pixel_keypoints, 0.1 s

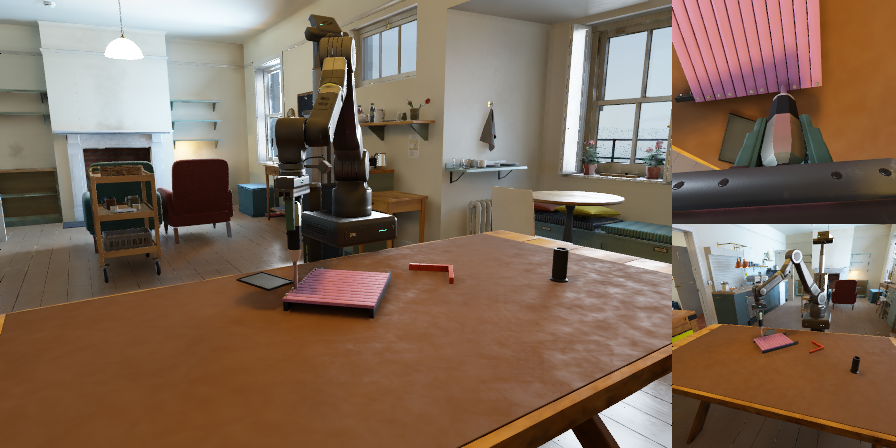R -105 0 1158, 1 98 18, -29 17 -94, 33. Base. Camera 415, -1 -98 -19

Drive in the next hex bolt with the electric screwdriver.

R456430501459500488456502515 B500500500
